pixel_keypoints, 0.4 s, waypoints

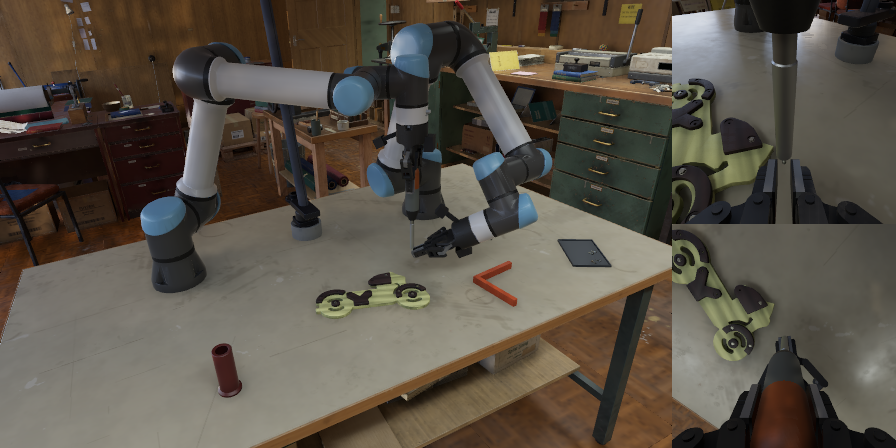R 190 -106 1142, 7 90 43, 38 -42 82, 35. L 228 70 1220, -82 37 43, 25 -44 86, 10. Camera 1445, -7 -90 -44

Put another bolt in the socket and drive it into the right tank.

R566367501566440513568436489 L630515493588535495587543494
